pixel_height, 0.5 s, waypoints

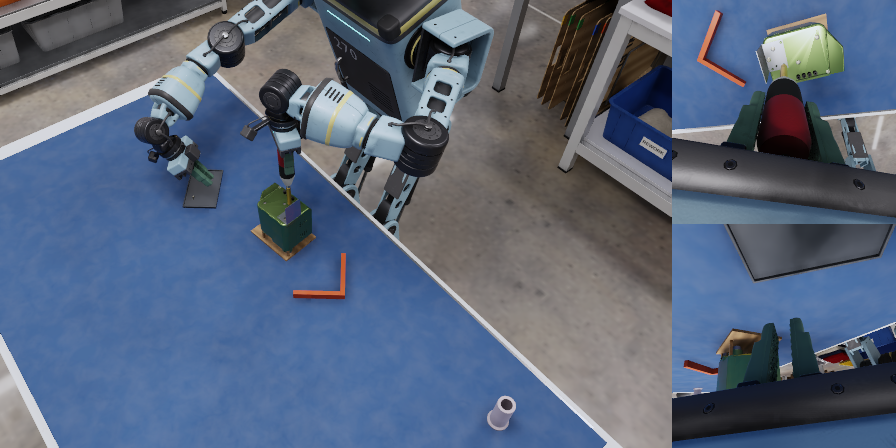R -348 1240 1152, 57 82 -4, 1 4 100, 14. L -109 1014 995, 0 100 -1, -33 0 95, 37. Base. Camera 1329, 1 78 63, 100 -1 0

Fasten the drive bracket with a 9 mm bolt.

R201183070535554524500 L285161316500500500490 B500500500
